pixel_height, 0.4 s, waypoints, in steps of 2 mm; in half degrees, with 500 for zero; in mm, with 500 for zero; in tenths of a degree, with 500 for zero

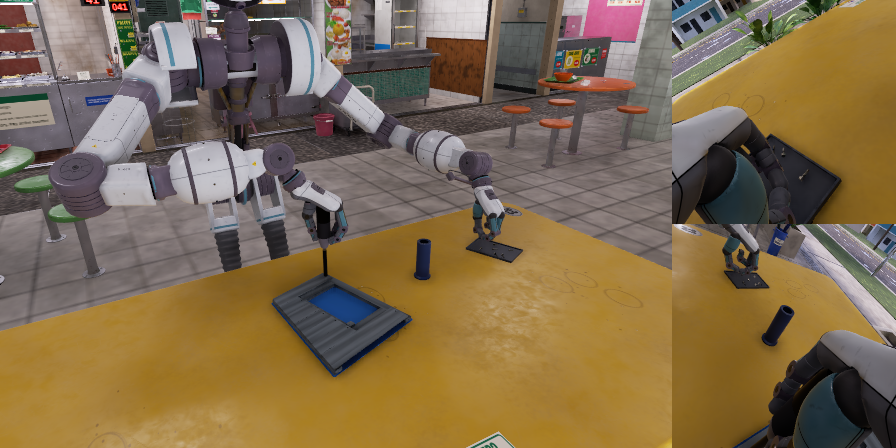R -43 553 1135, -1 100 5, 99 2 -16, 24, tips 21 30 152, 35 72 154, 9 77 153. L 459 675 1332, -8 99 -9, -41 5 91, 0, tips 24 -50 132, 28 -67 134, 9 -56 79. Base. Camera 1458, -1 42 91, 100 3 0

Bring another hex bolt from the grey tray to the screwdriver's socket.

R324237449500500500485t504532490i496485494m499485494 L468236400488527486501t500498499i500503499m500500501 B501499500
